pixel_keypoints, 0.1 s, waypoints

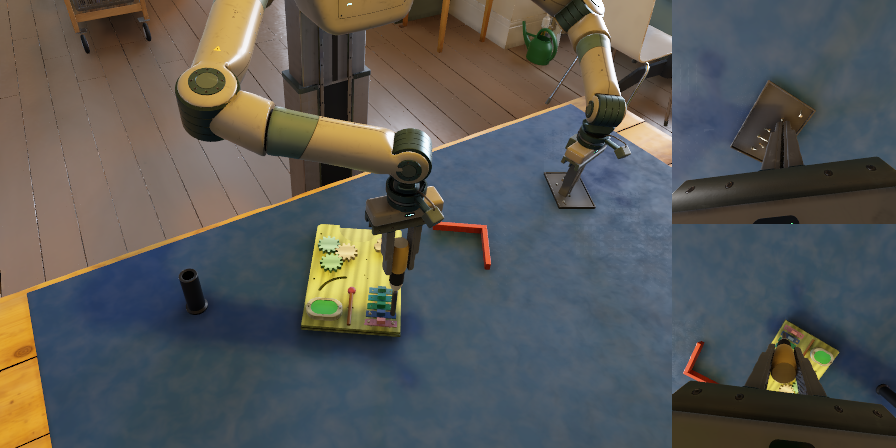R 120 78 1061, 1 72 69, -96 20 -20, 34. L 616 -90 1473, -6 68 74, -75 45 -47, 2. Base. Camera 1736, 0 -72 -69

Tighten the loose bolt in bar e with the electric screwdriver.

R567490499566556496556559503 L744398500725450501728447499 B500500499
